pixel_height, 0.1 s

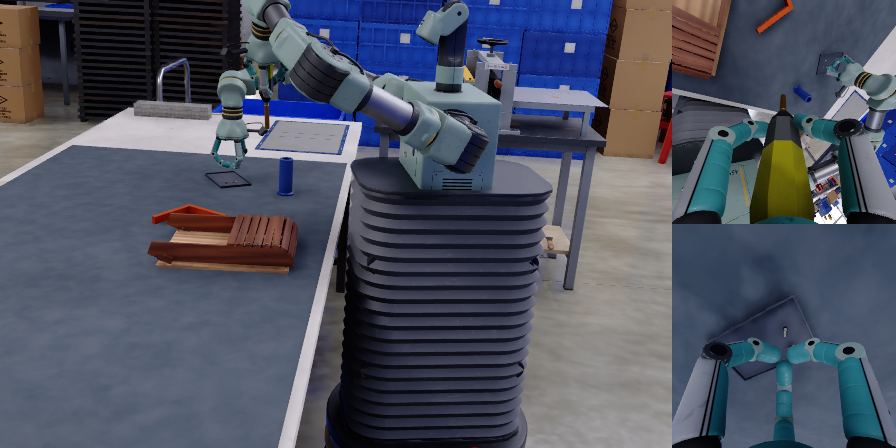R -276 603 2188, 0 100 0, -51 0 -86, 9, tips 0 -13 132, 11 6 131, -10 6 131. L -151 298 1801, -3 87 49, -83 -29 48, 27, tips 0 20 144, 10 -20 143, -22 1 143. Base. Camera 652, 2 33 94, 100 -5 0

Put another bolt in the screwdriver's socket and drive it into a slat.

R232175023500500500501t500499502i501501502m498501502 L264086355500500500485t500482490i480522483m525505488 B500500500
